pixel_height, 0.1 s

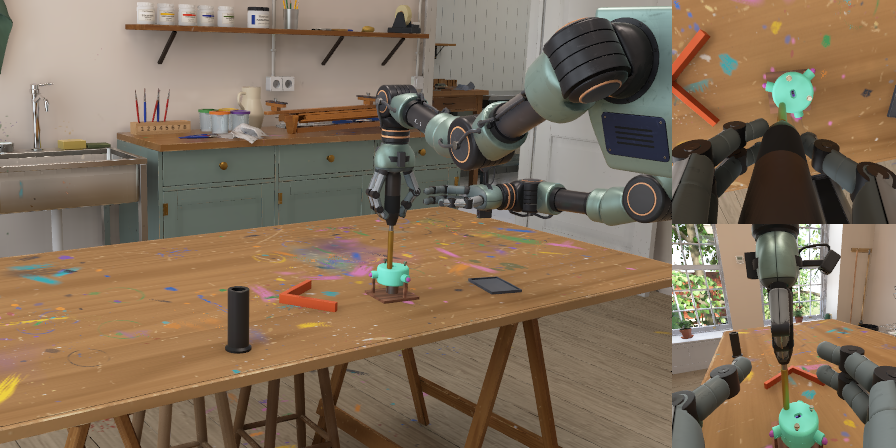R 231 337 1849, -95 0 -32, -32 0 95, 57, tips 0 -38 145, 12 37 147, -12 37 147. L 132 357 1812, 1 100 1, 95 -1 32, 26, tips 0 21 145, 12 -21 146, -12 -21 146. Base. Camera 553, 1 21 98, 100 -3 0

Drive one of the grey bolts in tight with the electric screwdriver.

R436198217500500500501t500500500i500501500m500500500 L392210195500500500485t500496499i500502499m500502500 B500500500
